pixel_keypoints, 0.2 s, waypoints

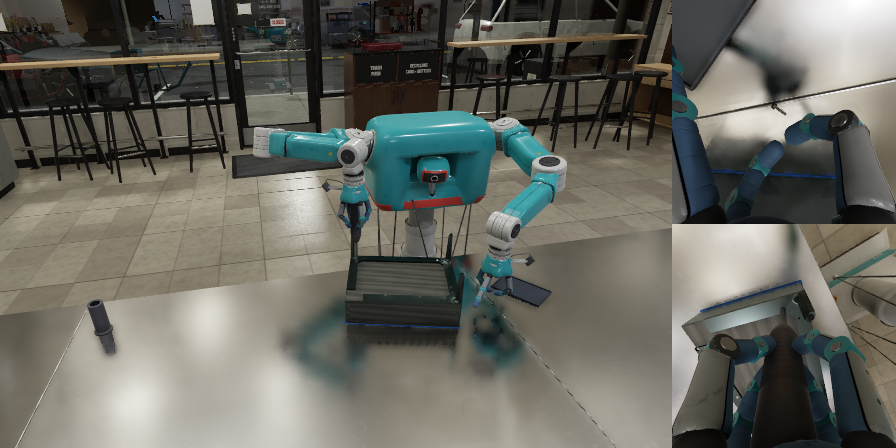R 58 -3 1286, 6 90 44, 92 -22 33, 25, tips 0 -19 122, 18 0 122, 0 20 122, -19 0 122. L 449 198 1248, 3 89 45, 69 31 -65, 7, tips 0 10 111, 96 0 109, 0 -10 111, -95 0 110. Base. Camera 793, -3 -89 -45

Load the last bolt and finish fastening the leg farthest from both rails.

R517443502514501505523499501t500525484i466502476m502465475r535501474 L660548500660605498648597503t500500500i499500501m500500500r498500499 B500500500
